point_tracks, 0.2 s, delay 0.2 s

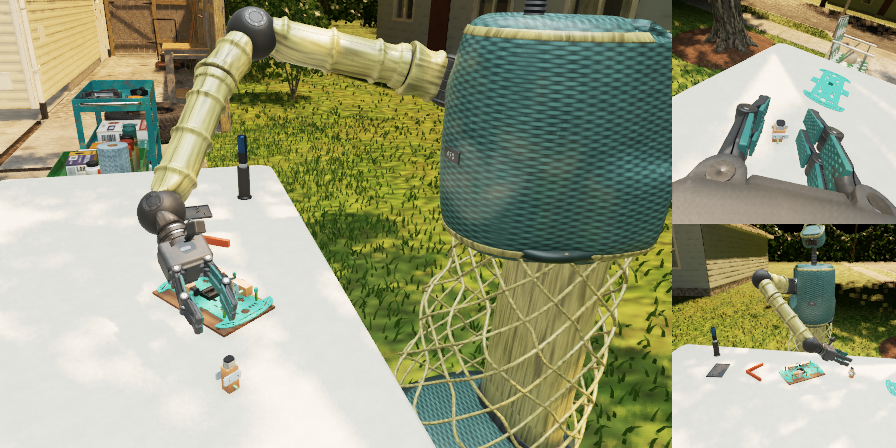R -203 145 843, 52 72 -46, -82 28 -50, 46. Base. Camera 599, 3 -92 -40
0: (183.9, 256.0, 0.897)
1: (230.6, 303.1, 0.859)
2: (192.8, 317.9, 0.826)
base: (0.000, 0.000, 0.000)

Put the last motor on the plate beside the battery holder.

0: (206.1, 247.1, 0.895)
1: (240.6, 305.0, 0.853)
2: (200.4, 315.0, 0.834)
